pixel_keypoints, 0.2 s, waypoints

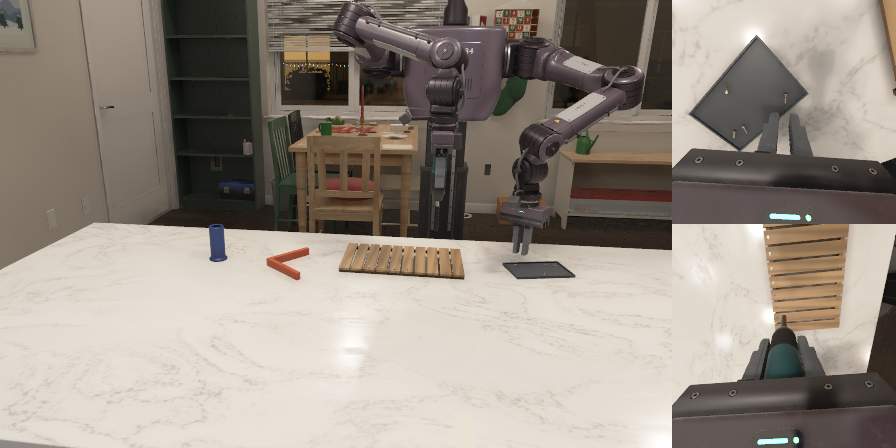R 245 -103 1249, 0 95 30, 16 -30 94, 33. L 478 65 1363, -1 96 29, -72 -21 66, 12. Base. Camera 1273, 0 -95 -30

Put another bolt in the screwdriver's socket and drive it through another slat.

R605357500602435512601433487 L685473497673538496686542498 B500500500
